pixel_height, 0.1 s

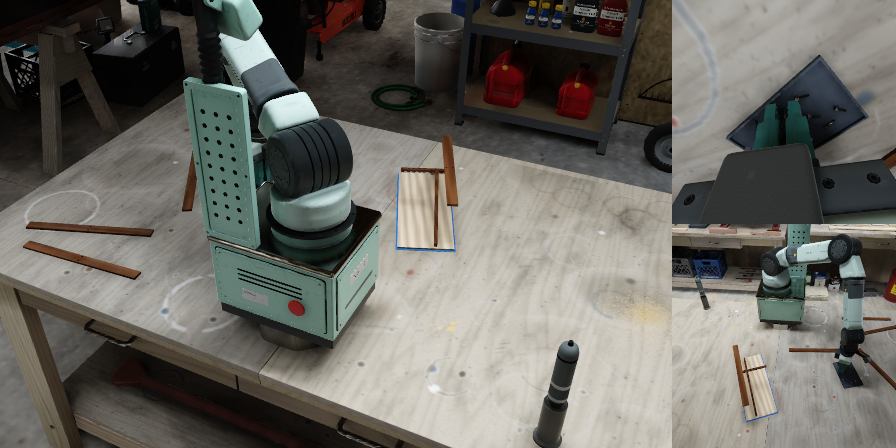R -200 968 1554, -2 100 2, -70 0 -72, 10. Camera 1003, -1 58 81, 100 1 0

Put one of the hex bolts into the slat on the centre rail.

R260177034500501500501
